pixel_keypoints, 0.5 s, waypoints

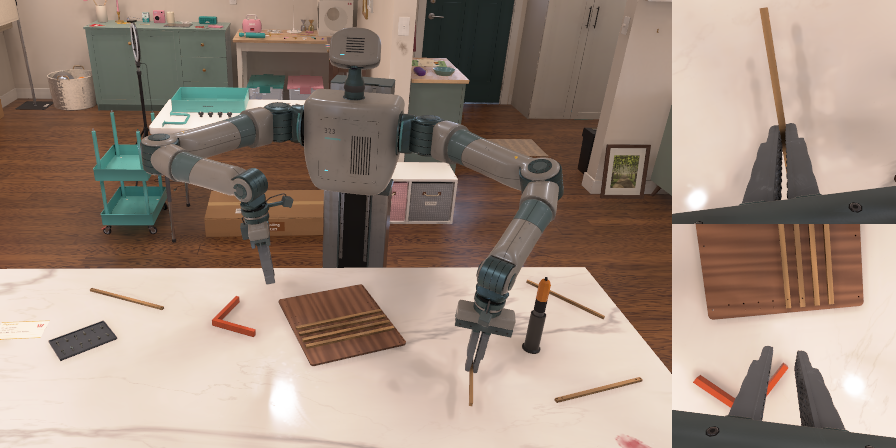R -175 136 1574, 14 89 43, 12 41 -90, 26. L 329 342 1445, -11 88 46, -97 -19 13, 6. Base. Camera 1775, 3 -89 -45

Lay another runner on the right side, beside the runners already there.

R445505471470556463461572468 L617588519592640519598645521 B500500500
